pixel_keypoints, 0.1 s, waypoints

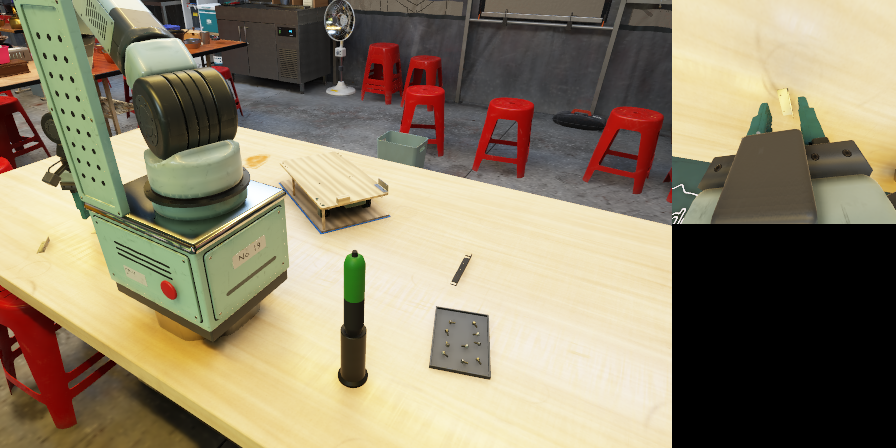R -587 -27 1104, 1 85 52, 100 2 -4, 40. Camera 579, -1 -86 -51

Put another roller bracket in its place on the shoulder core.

R246416500253483500268483500
